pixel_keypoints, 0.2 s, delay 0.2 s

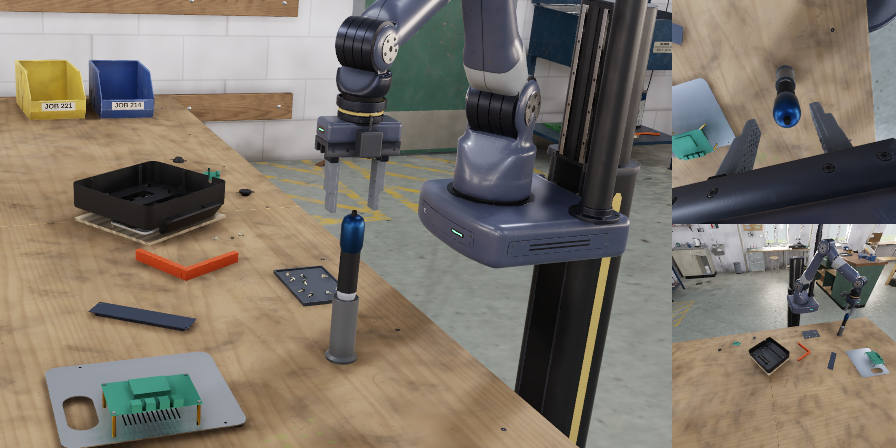R 24 -32 1347, -8 94 33, 92 -6 39, 56. Base. Camera 664, 8 -94 -33

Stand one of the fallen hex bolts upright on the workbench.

R504336540470454542521449544 B500500500
